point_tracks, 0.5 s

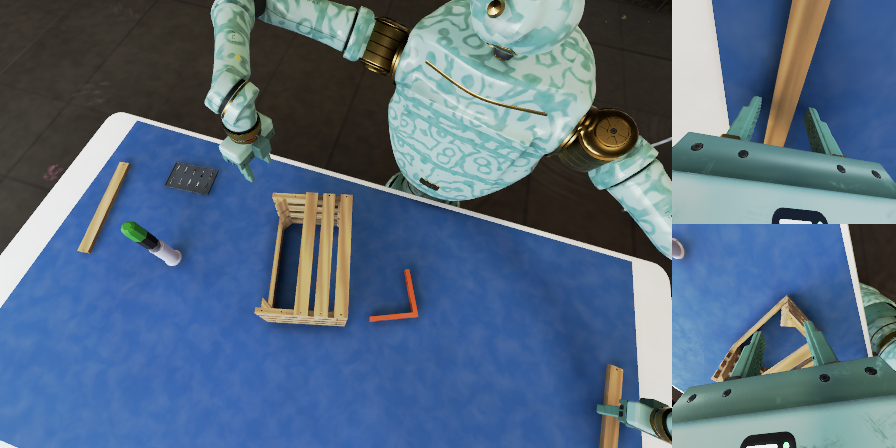R -179 -131 732, -2 40 92, 54 -77 35, 51. L 682 466 776, -3 39 92, -91 -38 14, 57. Base. Camera 910, 2 -40 -92
0: (244.2, 130.9, 0.622)
1: (247.2, 177.0, 0.720)
2: (266.4, 155.0, 0.745)
10: (663.8, 424.0, 0.666)
11: (599.5, 407.6, 0.782)
12: (632.4, 422.5, 0.771)
base: (0.000, 0.000, 0.000)

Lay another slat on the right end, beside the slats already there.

0: (244.3, 130.7, 0.622)
1: (247.2, 176.8, 0.720)
2: (266.5, 154.8, 0.745)
10: (658.7, 423.5, 0.676)
11: (596.2, 407.6, 0.792)
12: (628.7, 422.3, 0.781)
